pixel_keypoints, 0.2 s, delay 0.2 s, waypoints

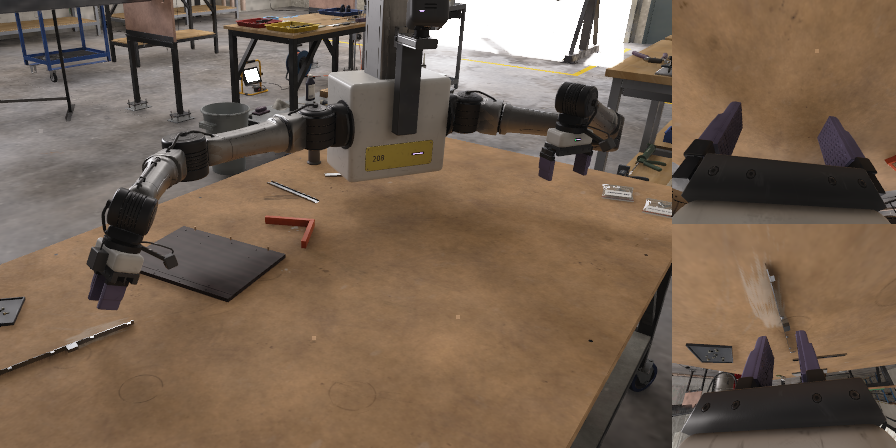R -430 138 1143, -35 93 12, 67 33 -66, 30. L 545 -127 1476, -1 90 43, -93 15 -35, 94. Base. Camera 705, 2 -90 -43

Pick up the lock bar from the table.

R289528504265610502274624506 L733347500 B500500500
